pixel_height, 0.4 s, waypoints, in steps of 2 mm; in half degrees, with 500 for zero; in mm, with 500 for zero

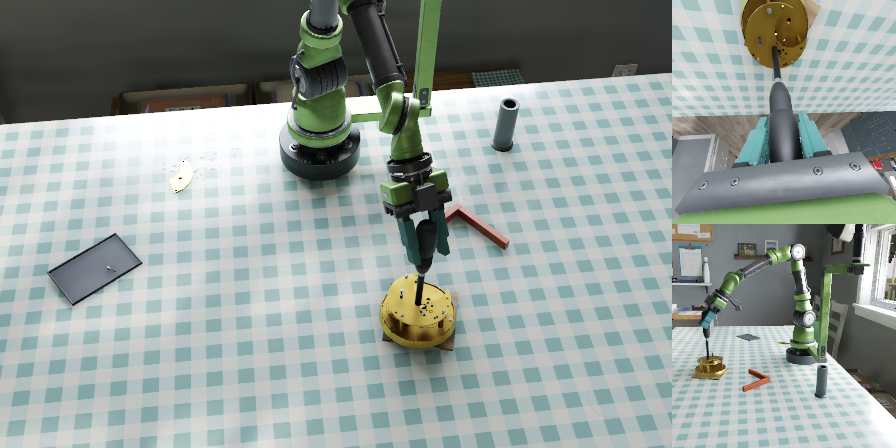R 139 995 790, 22 82 -53, 92 0 39, 39. Camera 1974, 0 76 65, 100 0 0

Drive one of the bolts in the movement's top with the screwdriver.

R427250489500500500490
